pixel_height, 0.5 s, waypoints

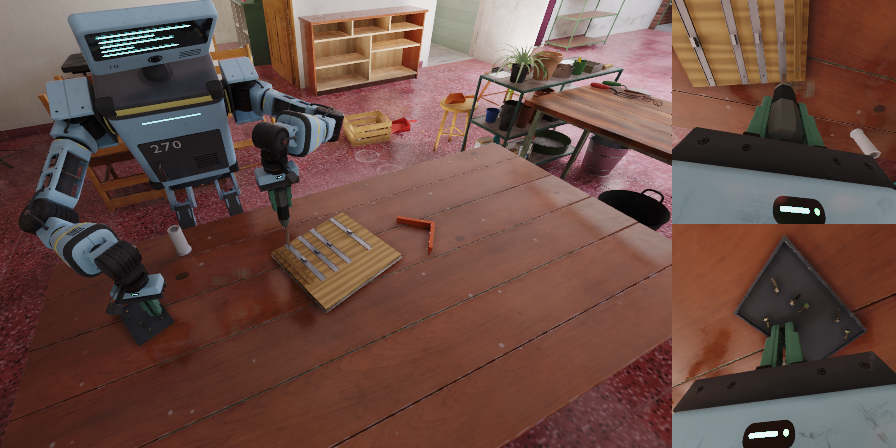R -522 750 508, 0 100 0, -98 0 -18, 6. L -174 568 743, -1 100 -1, -91 -1 -41, 34. Base. Camera 766, -2 66 75, 100 3 0

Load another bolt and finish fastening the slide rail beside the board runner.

R153310015500500500515 L281202202500500500466 B500500500
